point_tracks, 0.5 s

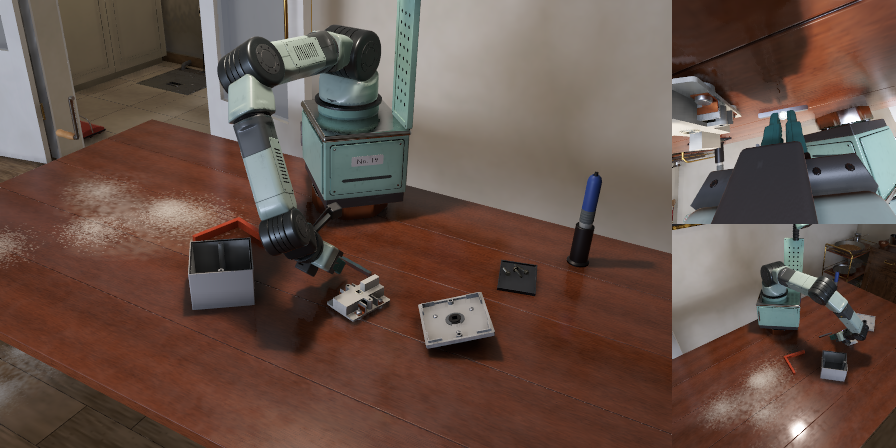R -2 84 1442, 41 31 86, -79 -36 50, 11. Camera 820, 1 -87 -49
0: (308.8, 247.3, 1.339)
1: (339.8, 266.1, 1.434)
2: (328.4, 260.4, 1.450)

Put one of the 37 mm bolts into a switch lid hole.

0: (328.6, 222.4, 1.286)
1: (343.5, 250.3, 1.388)
2: (339.0, 242.6, 1.397)
